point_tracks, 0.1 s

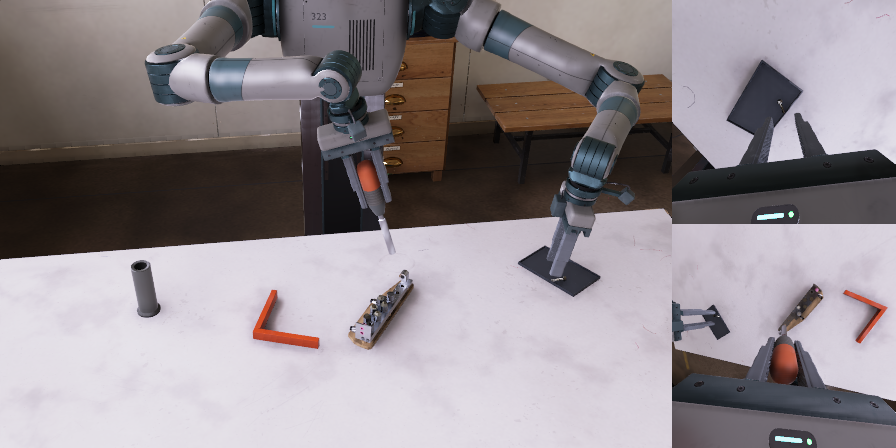R 74 -51 1425, 28 76 58, -96 25 13, 35. L 463 82 1594, -12 81 58, -10 57 -82, 40. Base. Camera 1032, -1 -82 -57
0: (357.5, 143.5, 1.355)
1: (388.1, 192.3, 1.421)
2: (360.0, 199.7, 1.428)
10: (571.4, 215.8, 1.525)
11: (556.3, 270.9, 1.570)
12: (552.5, 253.6, 1.619)
base: (0.000, 0.000, 0.000)

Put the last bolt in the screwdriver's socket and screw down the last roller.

0: (357.4, 143.1, 1.354)
1: (385.7, 192.6, 1.421)
2: (362.5, 198.7, 1.427)
10: (571.9, 214.7, 1.528)
11: (561.9, 271.1, 1.569)
12: (548.2, 254.2, 1.617)
